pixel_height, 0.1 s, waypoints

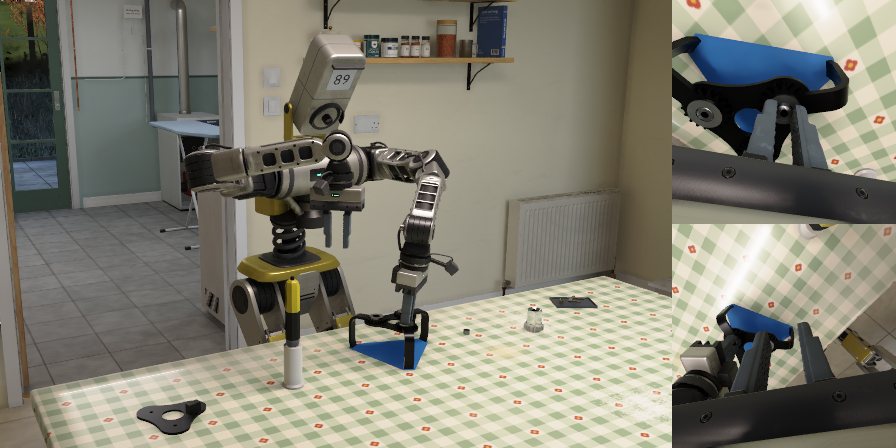R 5 407 1587, 0 100 0, -98 0 18, 27. L 166 600 1653, -10 99 4, -35 0 -94, 15. Base. Camera 703, 0 23 97, 100 0 0

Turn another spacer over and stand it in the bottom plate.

R337240298 L405317101497500491485
